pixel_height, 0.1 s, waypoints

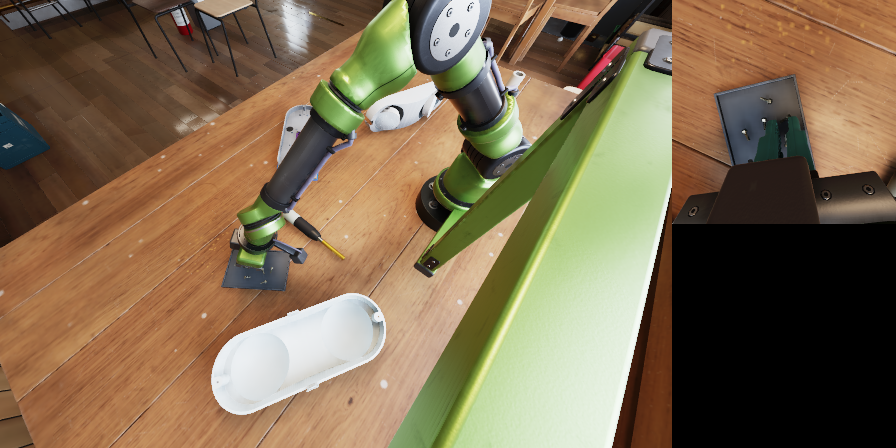R -199 508 183, -38 92 4, 11 0 99, 11. Camera 528, 0 88 47, 100 0 0

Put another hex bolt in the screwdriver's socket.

R252256017500500500497
